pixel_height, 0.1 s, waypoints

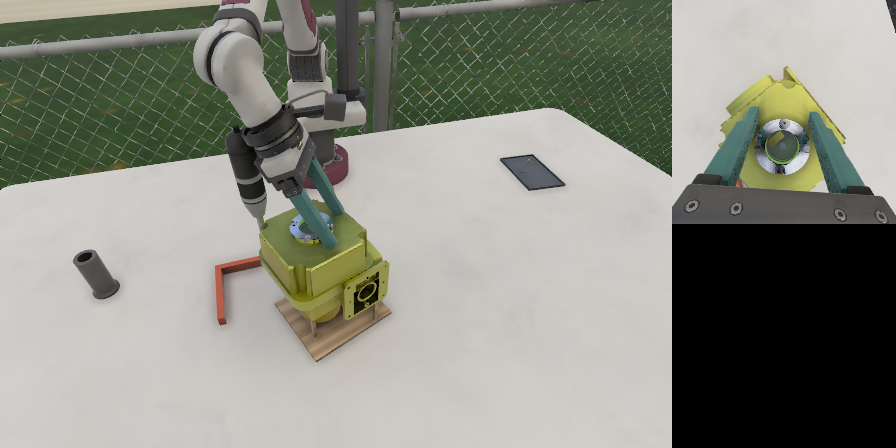R -18 349 406, 41 91 -4, -15 2 -99, 56. Camera 561, -2 65 76, 100 4 0

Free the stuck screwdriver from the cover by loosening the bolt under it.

R331223210499501500500
